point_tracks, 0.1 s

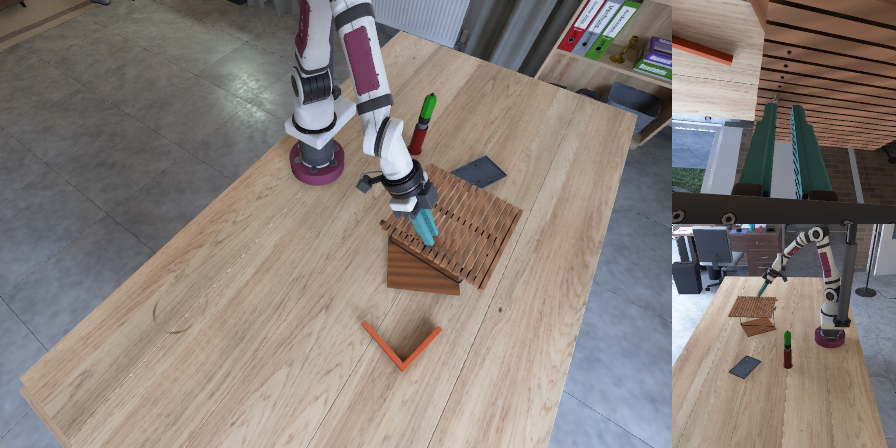R 189 22 591, 49 63 61, 49 -77 41, 13. Camera 725, 0 -50 -87
0: (409.2, 192.6, 0.518)
1: (426.2, 240.5, 0.584)
2: (432.1, 227.5, 0.598)

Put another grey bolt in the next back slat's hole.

0: (429.4, 181.7, 0.516)
1: (444.5, 230.5, 0.584)
2: (448.5, 212.7, 0.604)
